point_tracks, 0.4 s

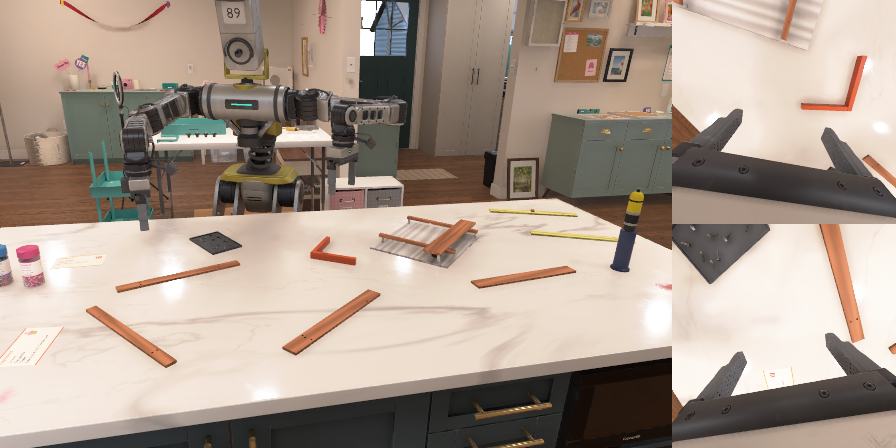R -510 -15 1293, -2 94 34, 35 33 -88, 110. L 18 -116 1461, -2 94 34, -50 29 -82, 110. Base. Camera 559, 2 -94 -34
0: (137.9, 173.6, 1.252)
1: (143.5, 210.0, 1.350)
2: (143.4, 225.6, 1.236)
10: (342.1, 144.7, 1.420)
11: (330.2, 189.3, 1.408)
12: (351.3, 179.8, 1.515)
base: (0.000, 0.000, 0.000)

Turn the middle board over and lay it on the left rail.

0: (133.5, 173.1, 1.256)
1: (139.7, 209.4, 1.355)
2: (138.3, 225.0, 1.240)
10: (339.4, 145.1, 1.414)
11: (326.8, 189.9, 1.402)
12: (349.1, 180.4, 1.507)
base: (0.027, 0.003, 0.209)
